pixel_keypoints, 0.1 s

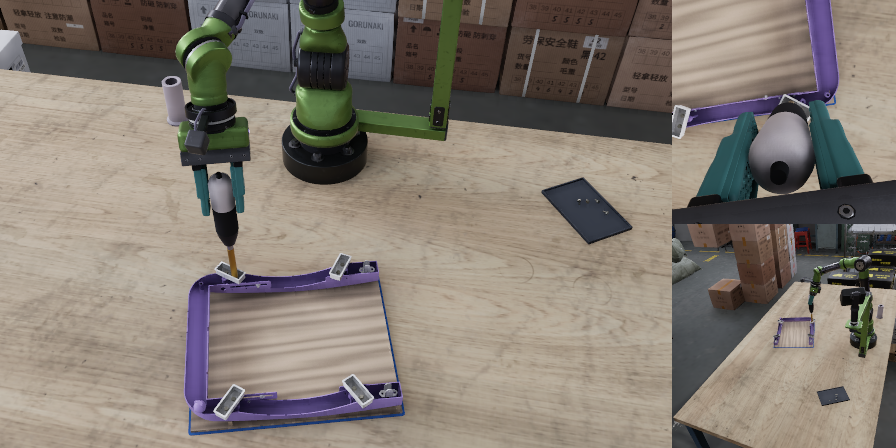R -165 -30 1076, 4 88 48, -99 9 -8, 38. Camera 961, 0 -70 -71

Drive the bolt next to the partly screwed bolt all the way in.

R377346496394462495380463498
